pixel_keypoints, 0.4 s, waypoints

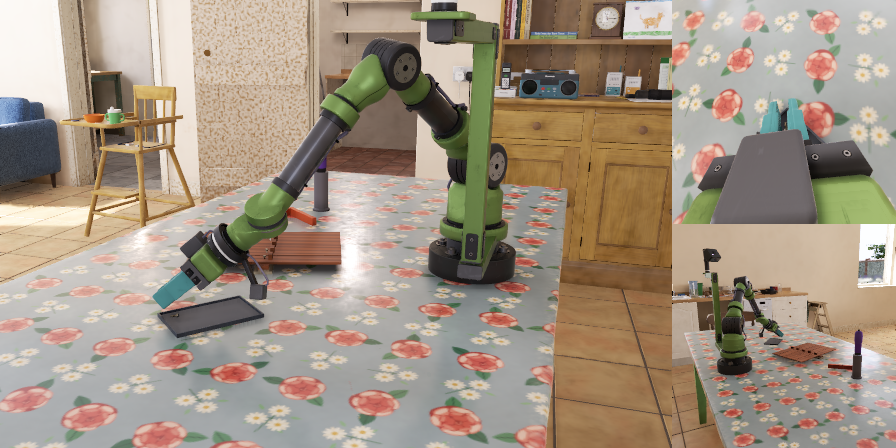R -276 116 1030, -77 59 23, 8 -27 96, 14. Camera 426, 0 -96 -27

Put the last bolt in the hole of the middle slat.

R399562505338625501344613501
